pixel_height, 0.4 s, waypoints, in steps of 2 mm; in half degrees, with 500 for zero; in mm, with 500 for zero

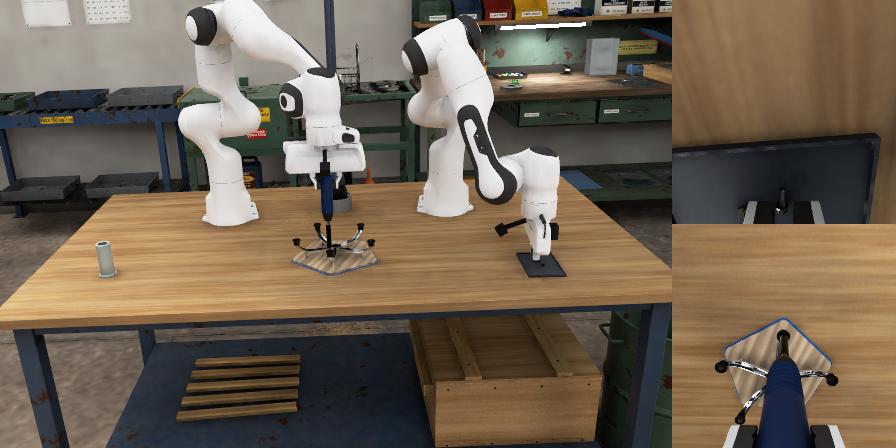R -44 482 1558, 0 100 0, -100 0 -1, 31. L 505 703 1573, 0 100 0, 13 0 99, 11. Camera 1493, -1 36 93, 100 4 0

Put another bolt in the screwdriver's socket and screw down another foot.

R326185503500500499469 L534252395
